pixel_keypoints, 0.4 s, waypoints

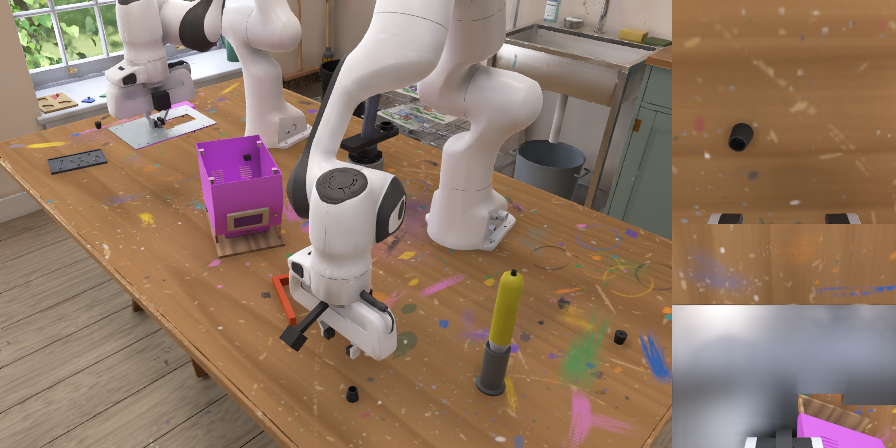R -417 -240 1347, 0 82 57, 74 -38 56, 8. L 7 182 905, 0 84 55, -69 -40 61, 42. Camera 735, 0 -84 -54

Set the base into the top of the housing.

R326216439330299446339298438 L516624494500696494528727493
